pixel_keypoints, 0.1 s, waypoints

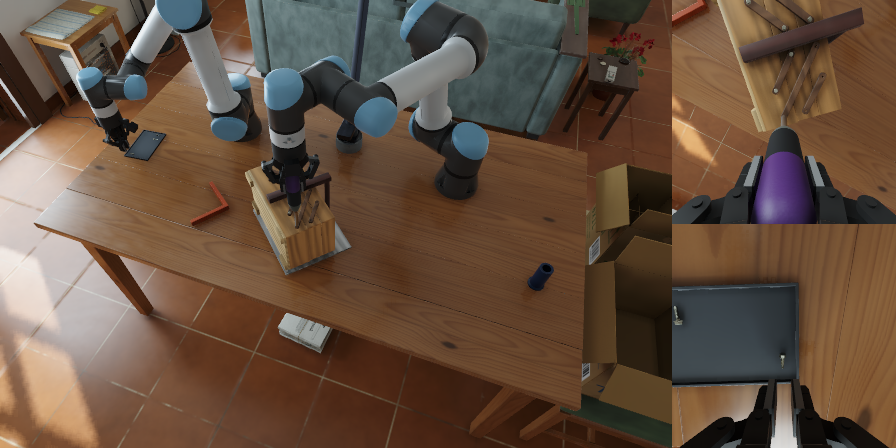R -775 -290 1616, 0 61 79, -27 76 -58, 12. L -105 -98 1079, -1 60 80, 98 -14 12, 35. Camera 1169, 0 -60 -80

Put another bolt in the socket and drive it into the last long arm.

R275341500290376500286384500 L452385502465437501447442503
